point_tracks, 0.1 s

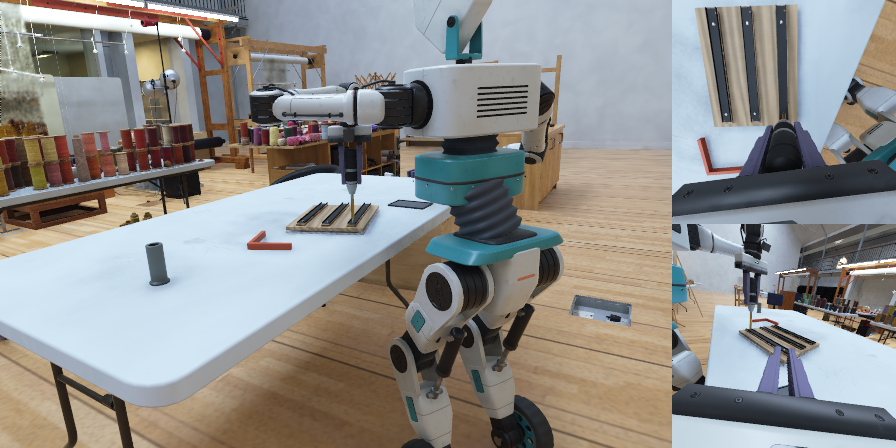R 287 -189 1710, -87 30 -40, -47 -21 86, 13. L 48 -136 1406, 4 96 27, 99 -1 -13, 37. Base. Camera 409, -5 -96 -26
0: (436.1, 164.8, 1.757)
1: (413.9, 173.4, 1.696)
2: (408.6, 172.4, 1.724)
10: (349.3, 140.0, 1.373)
11: (359.8, 179.0, 1.402)
12: (341.5, 179.4, 1.409)
base: (0.000, 0.000, 0.000)

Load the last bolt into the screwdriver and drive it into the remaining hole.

0: (436.1, 164.8, 1.757)
1: (414.0, 173.4, 1.696)
2: (408.7, 172.4, 1.724)
10: (350.1, 139.7, 1.376)
11: (356.3, 178.8, 1.405)
12: (346.6, 179.0, 1.409)
